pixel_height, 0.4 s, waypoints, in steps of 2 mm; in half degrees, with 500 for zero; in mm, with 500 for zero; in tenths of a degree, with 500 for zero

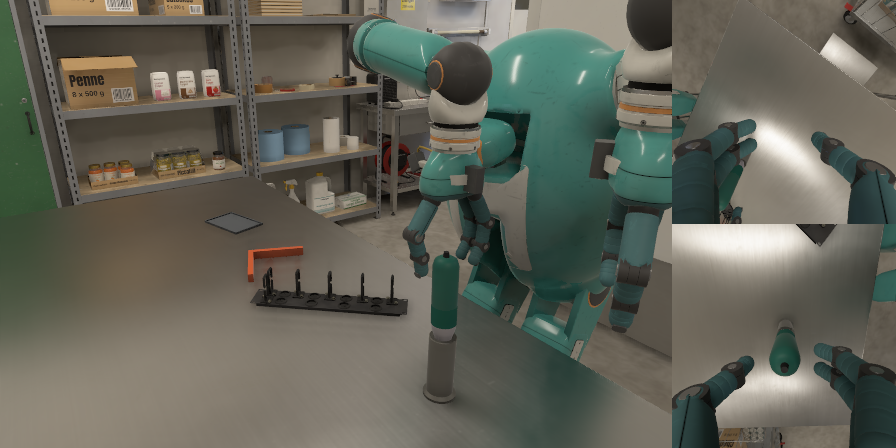R 141 278 589, -1 100 0, 85 1 52, 65, tips 0 -42 146, 12 40 147, -12 41 147. L 251 217 384, 0 100 0, -49 1 -87, 60, tips 0 39 146, 12 -38 147, -12 -37 147. Base. Camera 1259, -1 36 93, 100 2 0

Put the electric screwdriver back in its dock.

R448227512500500500501t500500500i500500500m500500500 L622290521500500500501t500500500i500500500m500500500 B500500500
